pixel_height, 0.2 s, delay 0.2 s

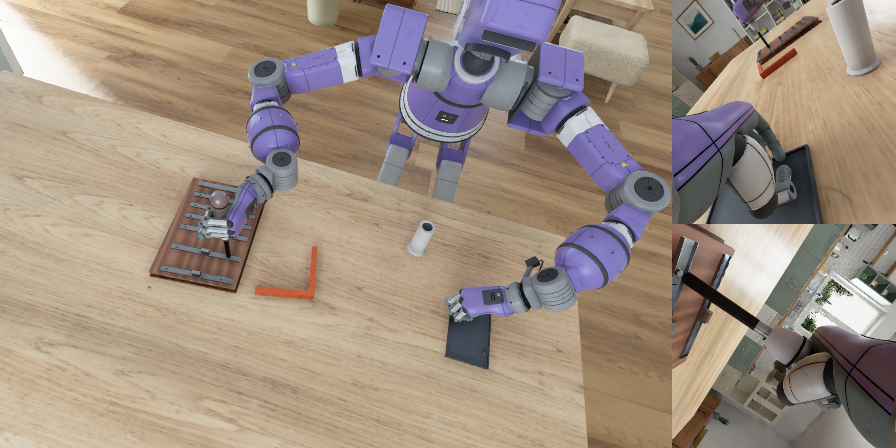R -196 737 505, -98 5 -18, 18 5 -98, 0, tips 35 64 102, 20 38 68, 6 37 67, -10 33 62. L 405 898 421, -14 99 1, 99 14 -3, 1, tips 17 -35 106, 18 -59 108, 6 -43 74, -10 -40 66. Base. Camera 902, 11 81 58, 99 -13 0

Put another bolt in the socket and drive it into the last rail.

R190223166500500499500t499501499i501508489m500507492r499508493 L457312001t500500500i500501499m500500500r500500500
